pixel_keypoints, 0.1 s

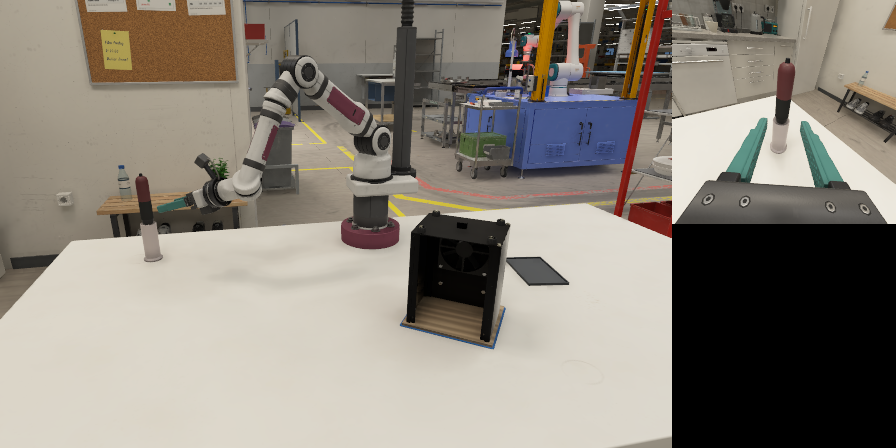R -408 -47 1133, -87 16 47, 41 -32 86, 48. Camera 497, -1 -94 -34

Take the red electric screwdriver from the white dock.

R360458514315478512334467512
